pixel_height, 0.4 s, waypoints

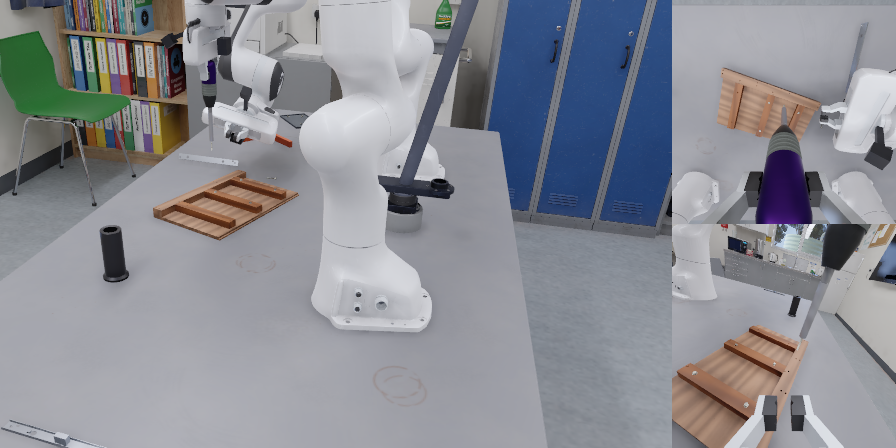R -244 504 1536, -19 19 -96, -96 -24 14, 11. L -282 325 1445, 1 100 0, 19 0 98, 35. Camera 632, 2 44 90, 100 -5 0

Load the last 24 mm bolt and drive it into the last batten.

R242139113548485529502 L194089281500500500466
